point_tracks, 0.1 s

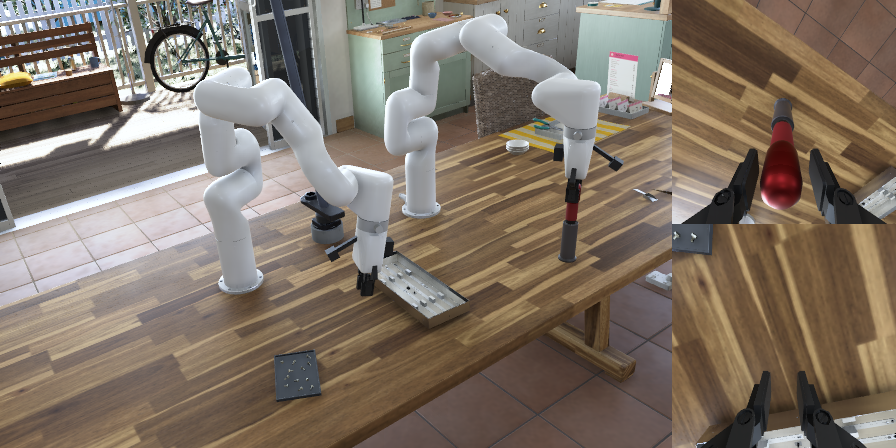R 73 147 1530, -9 93 36, -25 -37 90, 27. L 619 -89 1611, 8 89 46, -43 45 -79, 52. Camera 920, -8 -88 -46
0: (369.7, 237.7, 1.487)
1: (367.3, 286.8, 1.509)
2: (361.7, 278.1, 1.551)
10: (577.2, 145.3, 1.556)
11: (570.9, 194.5, 1.583)
12: (574.4, 183.3, 1.640)

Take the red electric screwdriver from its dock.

0: (364.0, 247.4, 1.452)
1: (358.0, 297.7, 1.470)
2: (353.6, 288.6, 1.513)
10: (577.1, 147.0, 1.559)
11: (571.1, 196.0, 1.585)
12: (574.5, 184.8, 1.642)
